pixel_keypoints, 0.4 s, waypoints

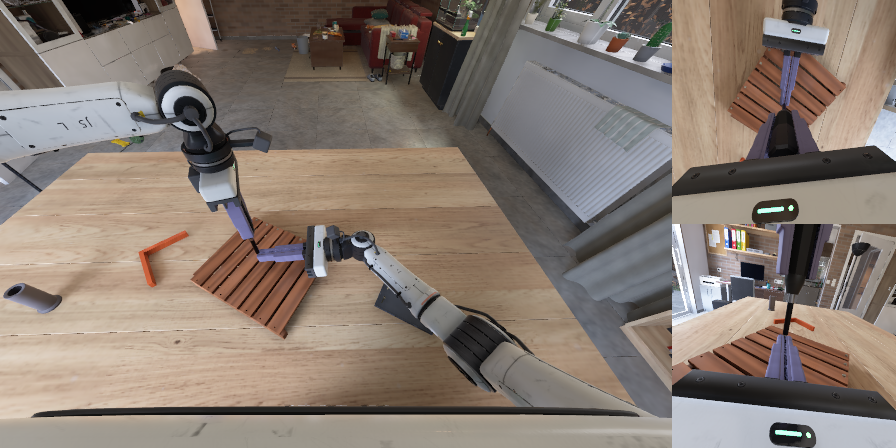R -189 81 582, -99 10 8, -3 -77 64, 2. L -198 6 493, 0 64 77, 32 73 -61, 29. Base. Head 0 50. Camera 580, 0 -64 -77

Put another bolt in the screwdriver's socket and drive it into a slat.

R472539500426548504428542495 L391441501413509521409499481 B500500500
